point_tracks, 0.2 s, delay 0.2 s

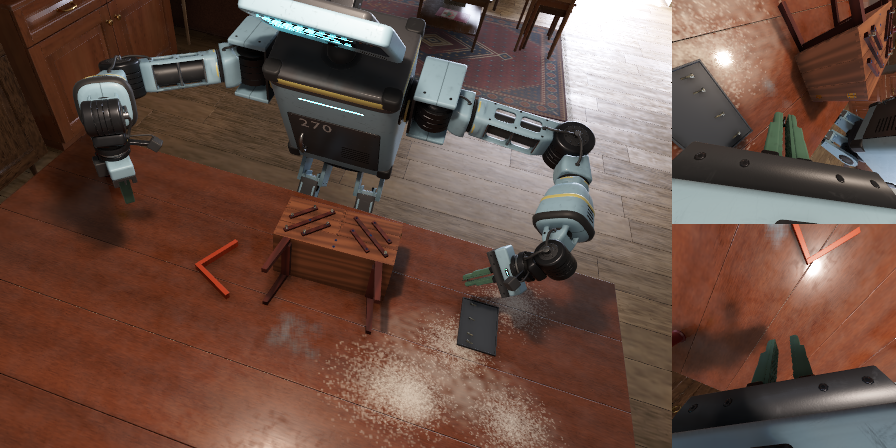R -478 -69 1082, -10 68 73, 50 67 -55, 18. L 330 137 1164, -72 28 64, -30 -95 8, 6. Base. Camera 1019, 9 -68 -73
0: (113.8, 151.7, 0.995)
1: (124.3, 187.8, 1.093)
2: (128.6, 198.3, 1.071)
10: (515.5, 267.9, 1.087)
11: (467.0, 273.6, 1.165)
12: (470.4, 283.7, 1.162)
base: (0.000, 0.000, 0.000)

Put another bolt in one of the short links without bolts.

0: (113.7, 151.9, 0.995)
1: (124.3, 187.9, 1.093)
2: (128.6, 198.4, 1.072)
10: (495.7, 251.6, 1.049)
11: (448.5, 260.7, 1.130)
12: (453.1, 266.5, 1.136)
